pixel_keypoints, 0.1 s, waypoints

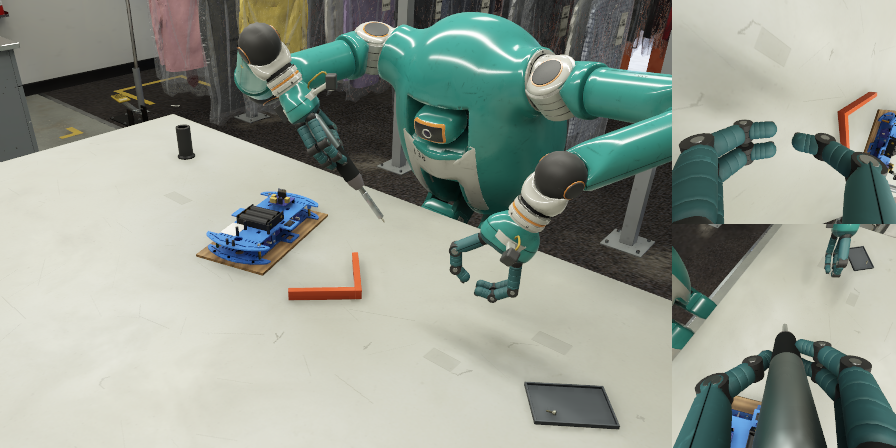R 3 -123 1110, 57 78 28, -20 46 -87, 21, tips 0 -19 145, 12 20 146, -12 18 146. L 219 102 1007, -45 73 52, -83 -55 5, 14, tips 0 16 129, 12 -15 131, -12 -15 131. Base. Camera 651, 0 -88 -48

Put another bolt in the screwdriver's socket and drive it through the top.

R465299526497381525493389537t500527487i500477492m500479491 L687535467640616466656625472t500500500i500500500m500501500 B501500500
